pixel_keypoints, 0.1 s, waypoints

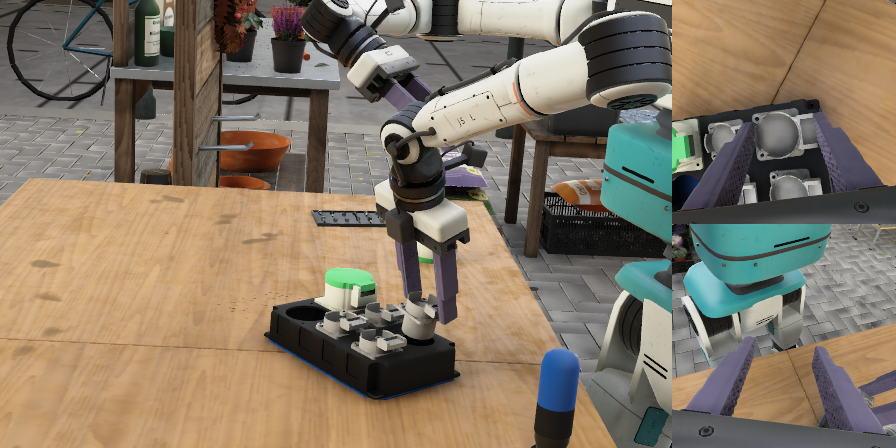R 170 -124 1593, 71 69 -16, -41 23 -88, 60. L 124 101 1483, 13 81 57, 59 40 -70, 61. Base. Camera 1363, 6 -96 -27

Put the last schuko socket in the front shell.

R557285499626362500608376500 L581508502608636503573601499 B499500500
